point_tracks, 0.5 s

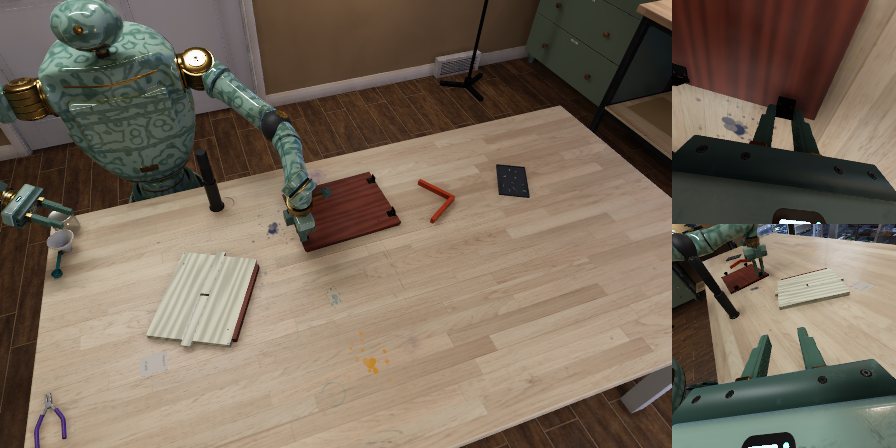R -728 -16 1192, 92 32 21, -11 74 -66, 38. L -101 28 1312, -3 58 81, 37 77 -53, 23. Base. Camera 1030, -1 -67 -74
0: (13.3, 202.1, 1.167)
1: (67.2, 209.1, 1.211)
2: (56.2, 225.0, 1.173)
10: (299.1, 207.6, 1.214)
11: (303.0, 238.2, 1.301)
12: (298.1, 226.7, 1.324)
base: (0.000, 0.000, 0.000)

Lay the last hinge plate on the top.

0: (13.4, 202.0, 1.167)
1: (67.2, 209.0, 1.211)
2: (56.1, 224.9, 1.173)
10: (298.9, 209.3, 1.217)
11: (301.7, 236.5, 1.310)
12: (299.4, 231.0, 1.321)
